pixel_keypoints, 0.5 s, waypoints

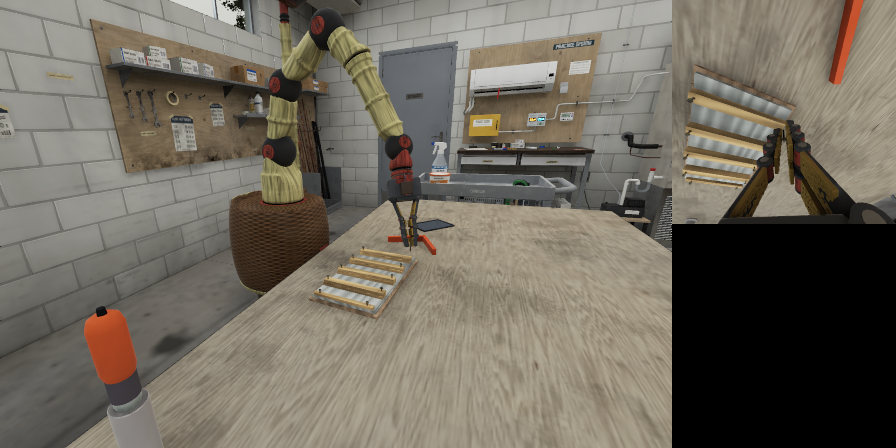R 211 47 869, 10 99 -8, 99 -10 -3, 6. Base. Camera 1141, -3 -95 -29

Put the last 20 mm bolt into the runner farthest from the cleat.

R566467500566529499575527499 B500500500
